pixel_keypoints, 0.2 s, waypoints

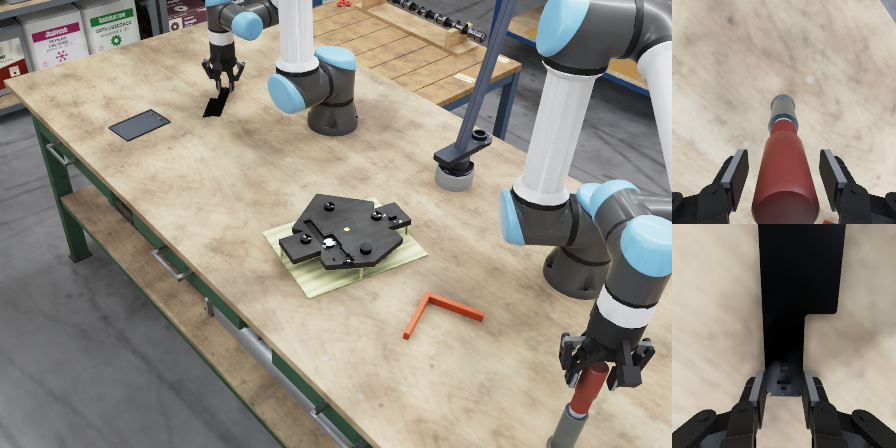R -346 -437 2112, -4 74 67, -100 -8 4, 28. L 409 243 1073, -6 79 61, -100 -7 -1, 58. Camera 1063, 4 -77 -64

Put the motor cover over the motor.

R386237499393290500385289499 L778646499
